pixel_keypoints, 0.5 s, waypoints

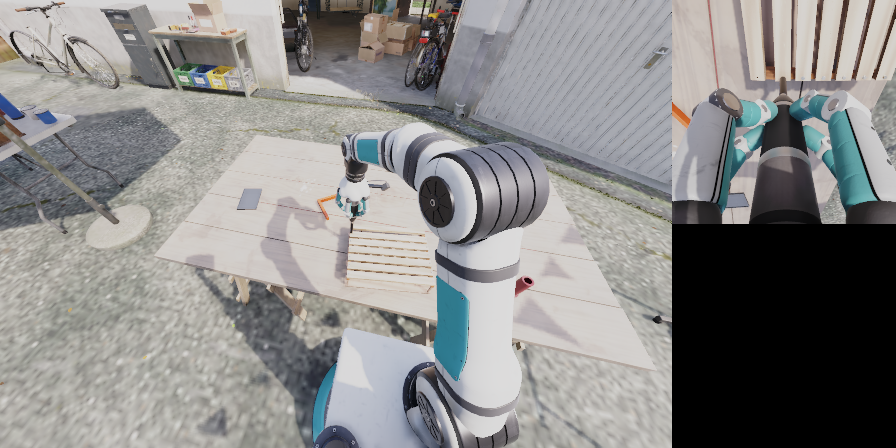R 60 -51 803, 1 63 78, -87 39 -31, 28, tips 0 -23 145, 22 -8 145, 13 17 145, -13 17 144, -21 -7 145. Base. Head 13 51. Camera 1577, 0 -63 -78

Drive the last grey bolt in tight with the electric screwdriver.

R517440507519476504511481509t497530479i464510472m479473475r522469471l539510468 B500500500
